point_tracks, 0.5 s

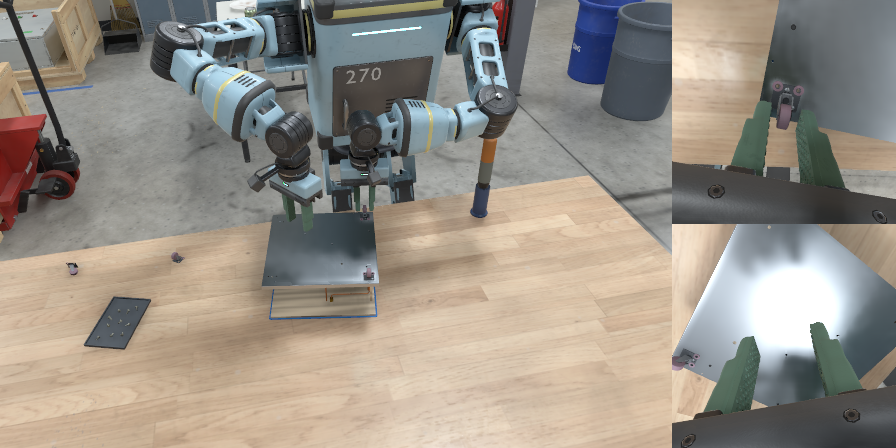R -79 -9 1144, 5 77 63, -73 -40 55, 42. L 70 -46 1311, 4 78 62, -100 3 3, 22. Base. Camera 927, -4 -78 -62
0: (292.9, 172.4, 1.068)
1: (308.4, 224.8, 1.127)
2: (288.5, 213.3, 1.161)
10: (363.1, 162.6, 1.237)
11: (355.1, 204.5, 1.312)
12: (372.1, 203.9, 1.311)
base: (0.000, 0.000, 0.000)

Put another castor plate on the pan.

0: (244.7, 186.9, 1.114)
1: (263.0, 230.5, 1.189)
2: (249.9, 223.3, 1.209)
10: (382.3, 148.8, 1.215)
11: (373.1, 192.1, 1.290)
12: (390.4, 191.5, 1.289)
